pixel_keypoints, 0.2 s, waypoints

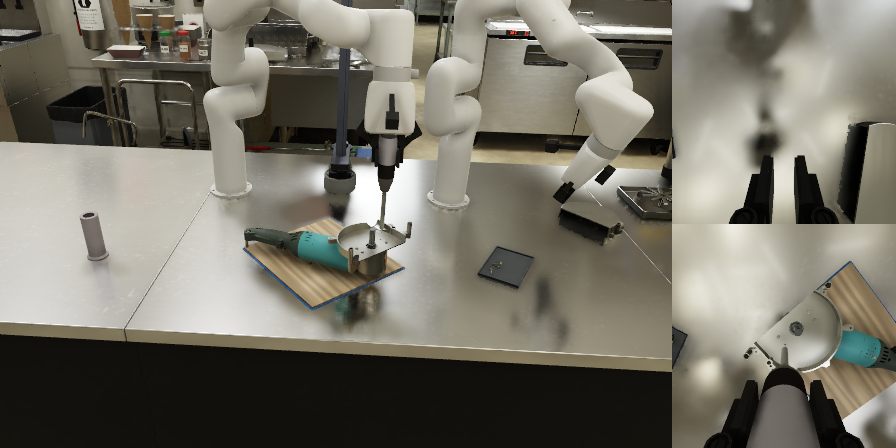R 108 -145 1073, -3 95 31, -100 -4 4, 38. L 576 -81 1286, -22 62 75, 67 -47 58, 15. Camera 674, 3 -88 -48

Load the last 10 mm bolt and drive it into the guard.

R553307500555396501545395499 L759389513741439510735448513
